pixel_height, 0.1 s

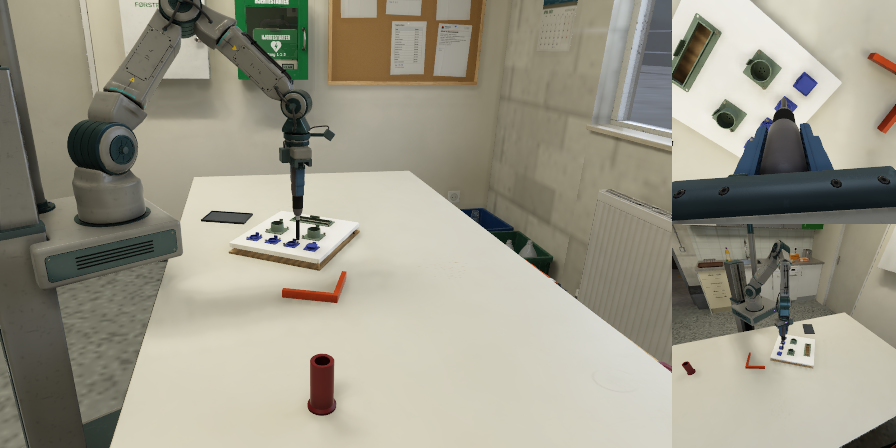R -97 378 1302, 0 100 0, 36 0 -93, 34. Base. Camera 569, 1 34 94, 100 -2 0

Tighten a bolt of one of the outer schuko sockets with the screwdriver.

R296189189500500500490
